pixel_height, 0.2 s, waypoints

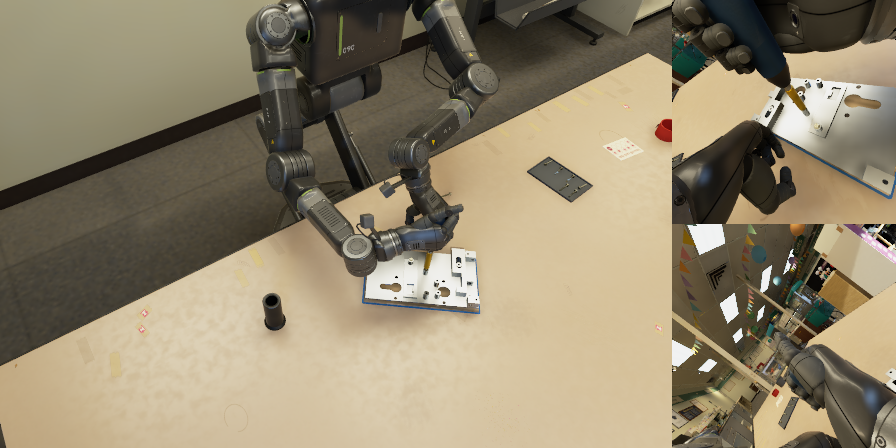R 238 847 765, 56 -13 82, 81 -13 -57, 0, tips 67 94 79, 21 44 81, 5 37 76, -11 33 72, -28 42 75. L 202 1018 815, -15 99 7, -77 -16 62, 5, tips 17 -32 107, 18 -62 108, 6 -44 74, -10 -41 66, -21 -39 59. Base. Camera 1057, 0 77 64, 100 0 0

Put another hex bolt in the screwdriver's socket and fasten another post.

R447204206500500500500t497501501i500499495m500500494r500501495l500500497 L418234039500500500499t500500500i500500500m500500500r500501499l500500500 B500500500
